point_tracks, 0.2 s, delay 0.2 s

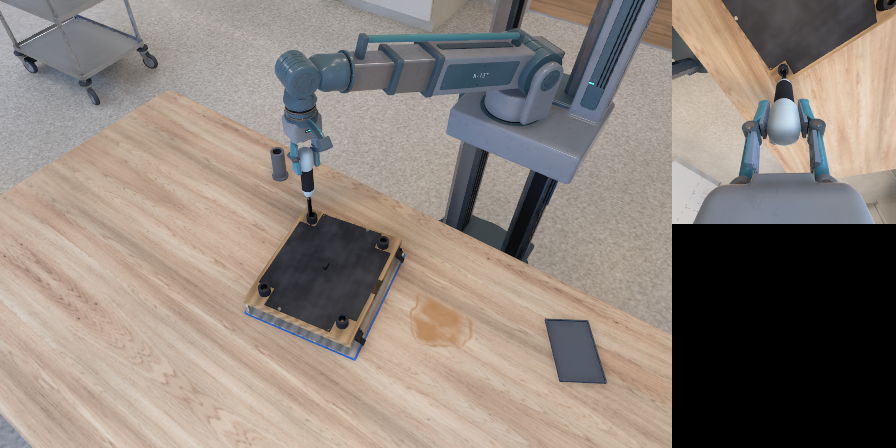R -67 -137 1143, 3 65 76, -83 44 -35, 36. Base. Camera 1032, -2 -65 -76
0: (300.8, 119.0, 1.052)
1: (315.4, 157.2, 1.152)
2: (294.5, 167.1, 1.133)
base: (0.000, 0.000, 0.000)

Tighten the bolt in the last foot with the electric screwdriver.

0: (300.9, 118.6, 1.051)
1: (308.8, 160.0, 1.146)
2: (301.2, 163.5, 1.139)
